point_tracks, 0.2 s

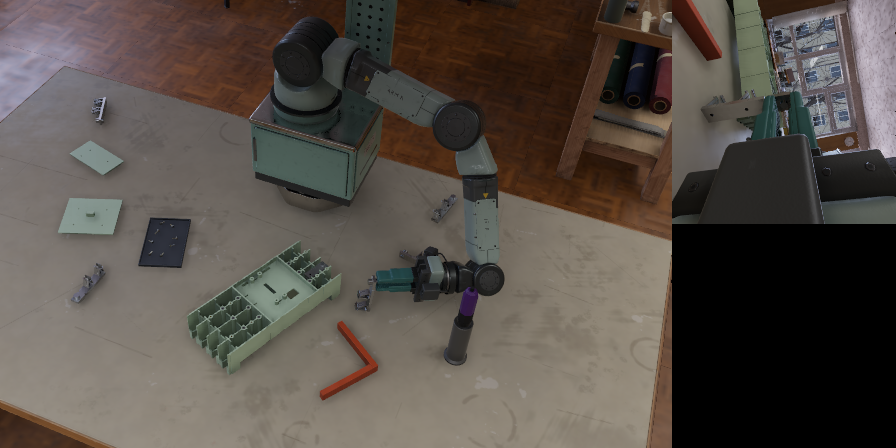R 96 119 1647, -98 3 -18, 11 -70 -70, 14. Camera 1347, 4 -70 -72
0: (436.1, 277.4, 1.669)
1: (379.6, 285.2, 1.660)
2: (382.1, 274.5, 1.635)

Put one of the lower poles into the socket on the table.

0: (434.6, 277.7, 1.669)
1: (378.2, 285.4, 1.659)
2: (380.6, 274.8, 1.635)
